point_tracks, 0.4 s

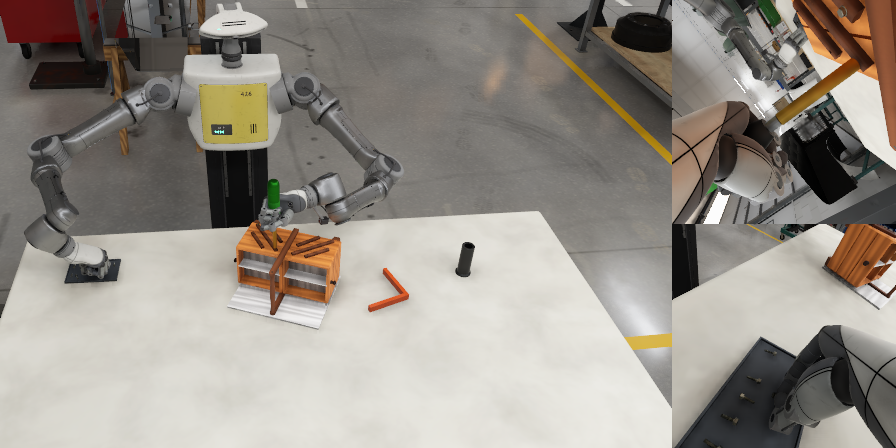R -717 147 1950, -16 66 73, 98 -1 22, 0, tips 19 45 123, 19 57 124, 7 47 75, -11 45 67. L -184 15 1720, -31 61 -73, 95 19 -25, 0, tips 22 -64 115, 22 -41 72, 6 -39 73, -10 -36 67. Base. Camera 1333, 5 -80 -60
0: (89.3, 247.0, 1.862)
1: (90.4, 272.6, 1.948)
2: (97.5, 272.5, 1.952)
3: (0.019, 0.045, 0.123)
4: (0.019, 0.057, 0.124)
5: (0.007, 0.047, 0.075)
6: (-0.011, 0.045, 0.067)
10: (281.9, 202.3, 1.808)
11: (268.5, 229.6, 1.718)
12: (261.5, 228.2, 1.723)
13: (0.022, -0.064, 0.115)
14: (0.022, -0.041, 0.072)
15: (0.006, -0.039, 0.073)
16: (-0.010, -0.036, 0.067)
base: (0.000, 0.000, 0.000)

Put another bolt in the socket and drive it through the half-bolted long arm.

0: (89.3, 247.3, 1.862)
1: (90.5, 272.9, 1.948)
2: (97.6, 272.7, 1.952)
3: (0.019, 0.048, 0.122)
4: (0.020, 0.055, 0.123)
10: (282.0, 203.4, 1.810)
11: (268.6, 230.6, 1.720)
12: (261.6, 229.1, 1.724)
13: (0.025, -0.071, 0.110)
14: (0.023, -0.048, 0.060)
15: (0.005, -0.048, 0.062)
16: (-0.011, -0.047, 0.059)
